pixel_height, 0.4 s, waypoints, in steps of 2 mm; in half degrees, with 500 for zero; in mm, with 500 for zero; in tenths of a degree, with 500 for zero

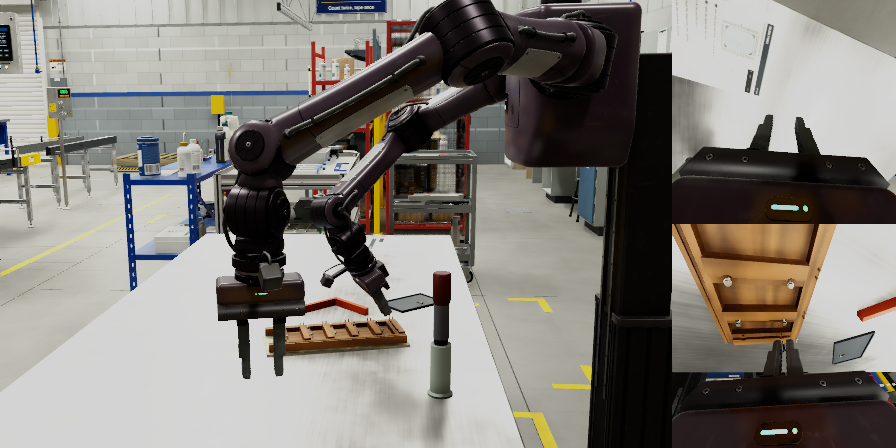R 109 512 1614, 42 87 27, -36 -11 93, 6. L -101 360 890, 0 100 0, -98 0 -18, 31. Base. Camera 1336, 0 19 98, 100 1 0

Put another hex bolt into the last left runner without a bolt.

R384309411500500500494 L262365488 B500500500
